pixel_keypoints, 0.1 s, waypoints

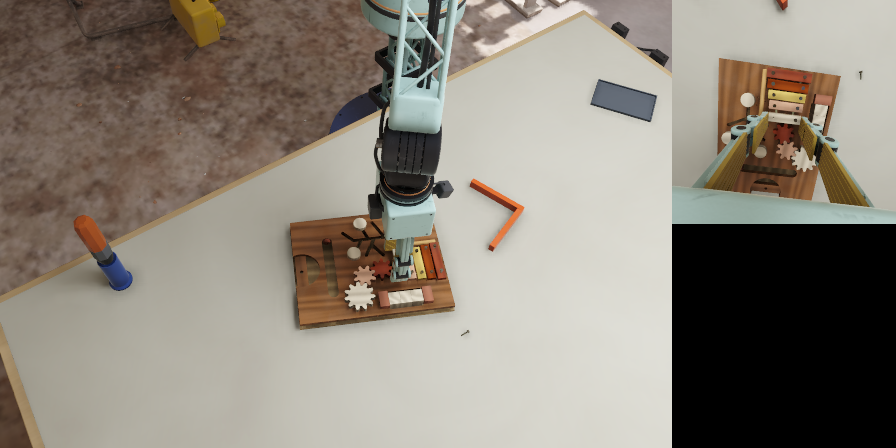R 121 67 1195, 2 55 83, 13 83 -55, 61. Base. Camera 1103, -1 -55 -83

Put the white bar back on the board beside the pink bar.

R563500504555527501561573505 B500500500
